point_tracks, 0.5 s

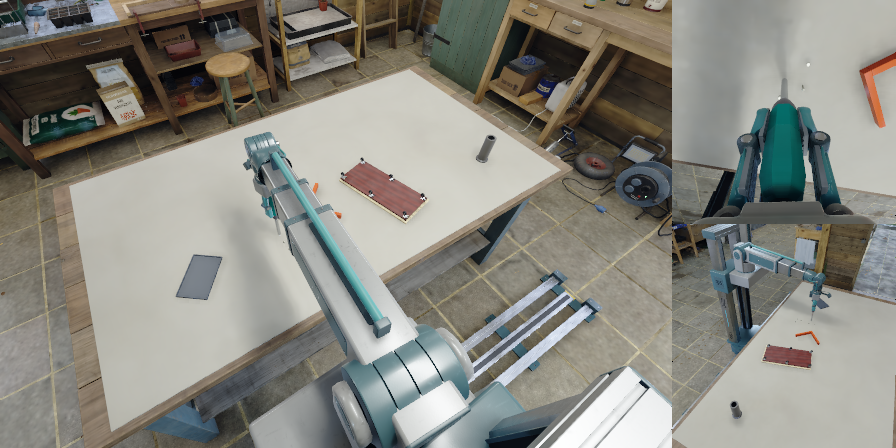R -189 -46 997, -1 63 77, 68 -57 47, 28. Base. Camera 902, 0 -61 -79
0: (267.1, 179.0, 0.904)
1: (267.1, 212.2, 0.985)
2: (279.1, 203.6, 1.008)
base: (0.000, 0.000, 0.000)

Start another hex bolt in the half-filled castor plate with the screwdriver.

0: (267.1, 179.6, 0.906)
1: (270.9, 210.2, 0.994)
2: (275.9, 206.6, 1.004)
